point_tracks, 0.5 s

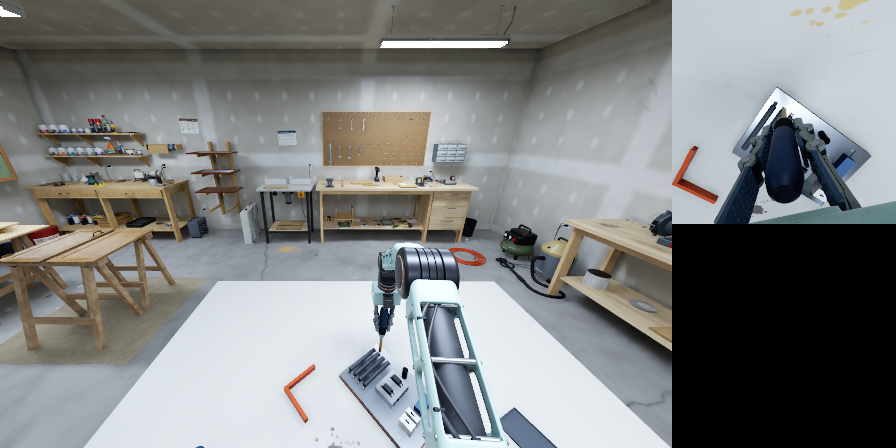R 178 385 854, 0 92 39, 100 0 0, 29. Base. Camera 851, 0 -93 -37
0: (384.3, 299.1, 0.807)
1: (375.2, 324.0, 0.854)
2: (388.2, 324.0, 0.854)
base: (0.000, 0.000, 0.000)

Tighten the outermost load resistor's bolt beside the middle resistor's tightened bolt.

0: (385.7, 298.5, 0.815)
1: (378.5, 323.3, 0.861)
2: (387.7, 323.2, 0.861)
